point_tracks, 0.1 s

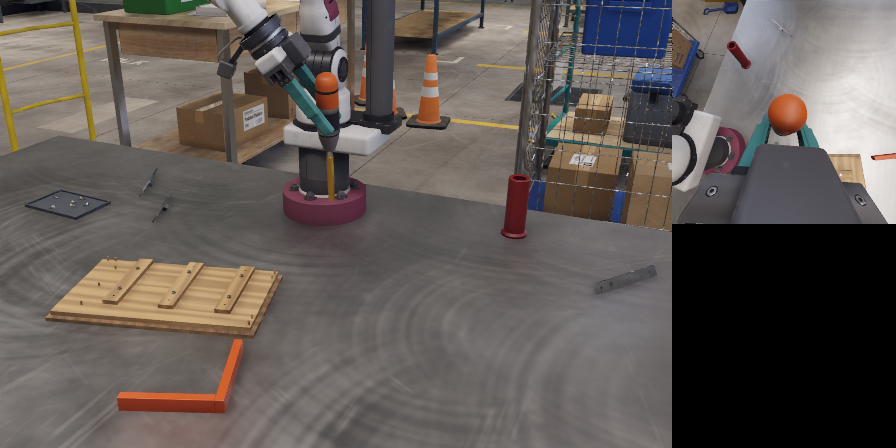R -11 -158 1057, 60 72 35, -25 58 -77, 34. Camera 1318, -1 -91 -41
0: (278.8, 55.8, 1.015)
1: (332.6, 111.2, 1.078)
2: (323.2, 127.8, 1.036)

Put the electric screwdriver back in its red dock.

0: (312.2, 46.2, 1.023)
1: (359.2, 105.6, 1.081)
2: (358.3, 111.2, 1.065)
